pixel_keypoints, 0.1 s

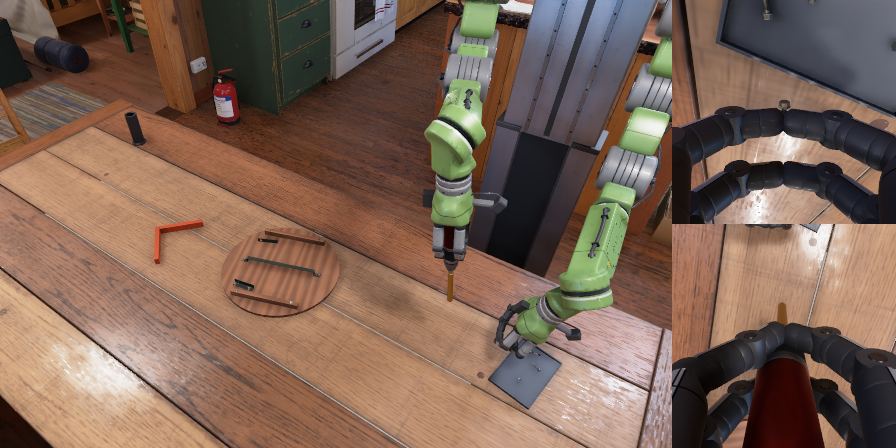R 222 51 925, 13 77 62, -34 62 -70, 0, tips 20 -5 145, 18 6 145, -18 8 145, -18 -11 146. L 372 251 1060, -30 54 79, -39 69 -61, 0, tips 18 6 130, 18 -7 131, -18 -6 130, -18 6 130. Base. Camera 1710, 0 -74 -68

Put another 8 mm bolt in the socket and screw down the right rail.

R615462499t498509496i500487494m500487493r500514494 L704644499662673498661656500t500495497i500509494m500507495r500493495 B500500500
